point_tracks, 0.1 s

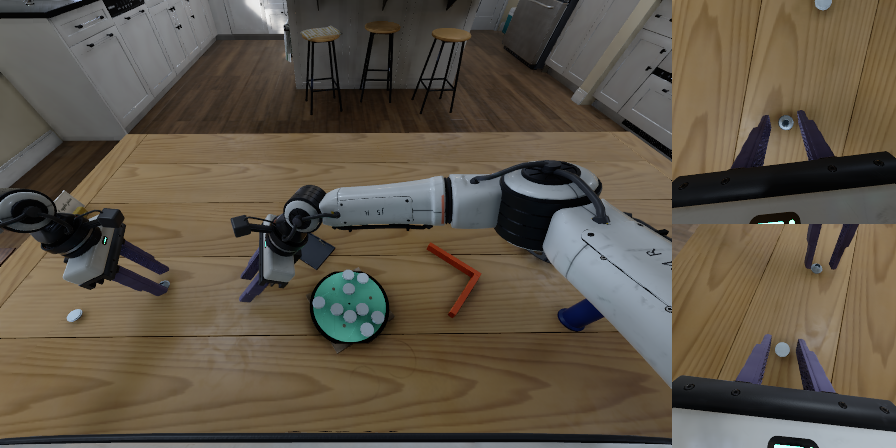R -190 133 551, -56 61 56, -18 -75 63, 42. L -394 124 574, 24 56 79, 34 72 -61, 45. Base. Head 0 50. Camera 548, 0 -64 -77
0: (270.0, 254.7, 0.484)
1: (245.9, 298.3, 0.532)
2: (247.0, 272.2, 0.571)
10: (108.0, 253.6, 0.478)
11: (157.6, 291.2, 0.554)
12: (159.8, 266.5, 0.593)
base: (0.000, 0.000, 0.000)
head: (-0.001, 0.873)

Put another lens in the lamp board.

0: (270.1, 254.6, 0.484)
1: (246.0, 298.1, 0.532)
2: (247.2, 272.1, 0.571)
10: (108.0, 253.5, 0.478)
11: (157.6, 290.5, 0.555)
12: (159.7, 266.9, 0.592)
